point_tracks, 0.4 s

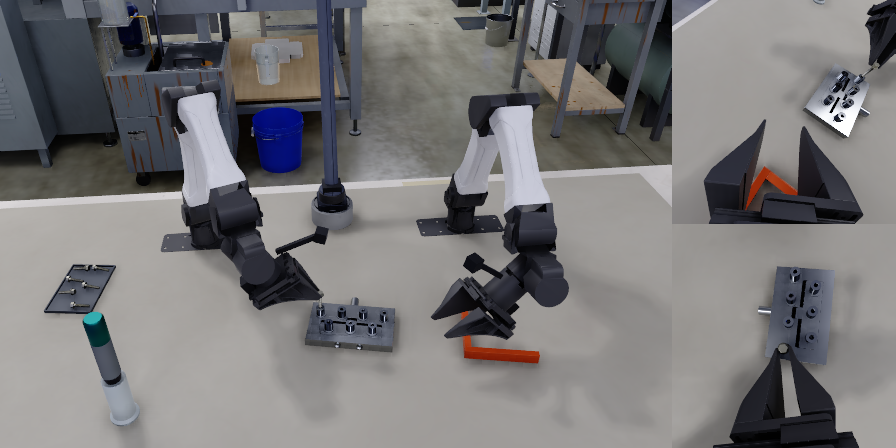R -39 130 1151, 53 65 54, 17 54 -82, 14. L 188 174 1059, -70 69 16, -34 -53 78, 45. Camera 847, -1 -81 -58
0: (277.5, 251.7, 1.087)
1: (313.3, 285.9, 1.165)
2: (315.8, 297.1, 1.137)
10: (494.2, 275.9, 1.040)
11: (434.0, 310.4, 1.085)
12: (452.1, 335.1, 1.034)

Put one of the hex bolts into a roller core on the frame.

0: (277.6, 252.7, 1.089)
1: (313.4, 287.3, 1.166)
2: (315.7, 297.5, 1.140)
10: (494.1, 275.9, 1.040)
11: (434.0, 310.4, 1.085)
12: (452.0, 335.1, 1.034)
